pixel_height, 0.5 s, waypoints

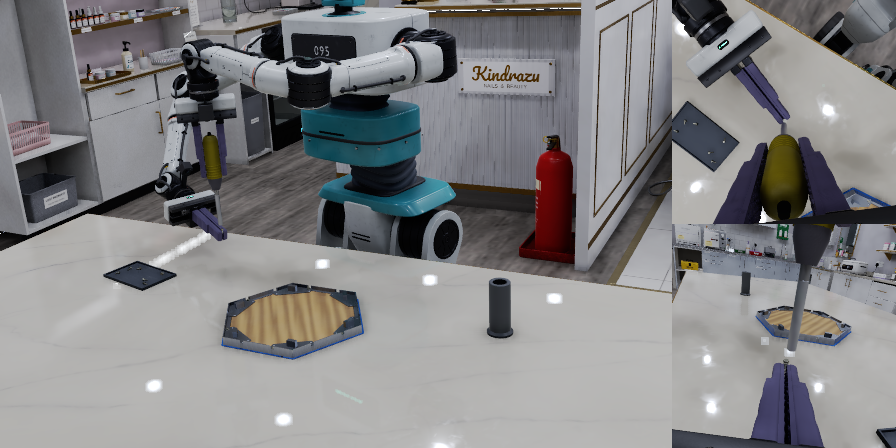R -316 654 1821, 57 23 -79, -81 0 -58, 2. L -311 497 1808, 0 100 0, 99 0 14, 34. Base. Camera 721, -2 34 94, 100 7 0

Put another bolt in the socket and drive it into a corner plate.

R219233066501500501498 L214172216500498501490 B499500500
